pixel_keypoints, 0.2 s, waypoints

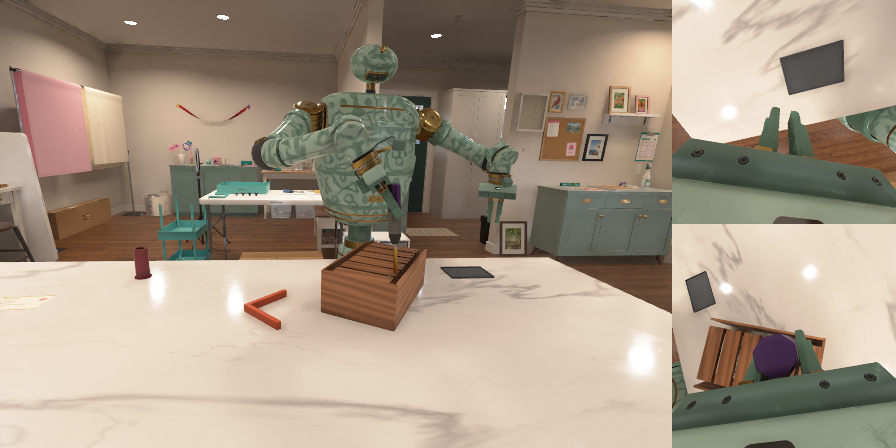R 144 -30 807, 54 83 15, -7 22 -97, 30. L 531 -17 1142, -3 97 23, -93 -11 36, 13. Base. Camera 417, 2 -97 -23

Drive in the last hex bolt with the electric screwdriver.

R524421504553480484553483520 L660438500650490500660492500 B500500500
